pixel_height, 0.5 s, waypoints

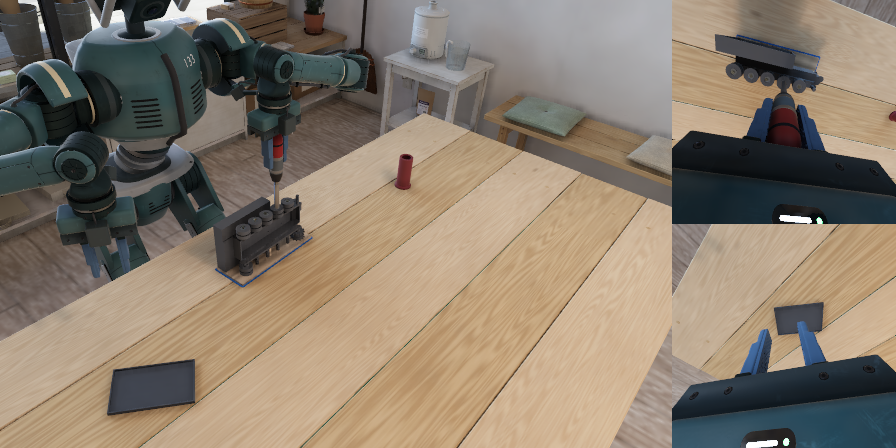R -352 621 695, 0 100 0, 95 0 32, 36. L -104 592 1022, -1 100 2, 62 -1 78, 31. Base. Camera 850, 3 60 80, 100 -4 0

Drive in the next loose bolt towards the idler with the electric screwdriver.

R110266229 L274160253500500501469 B500500500
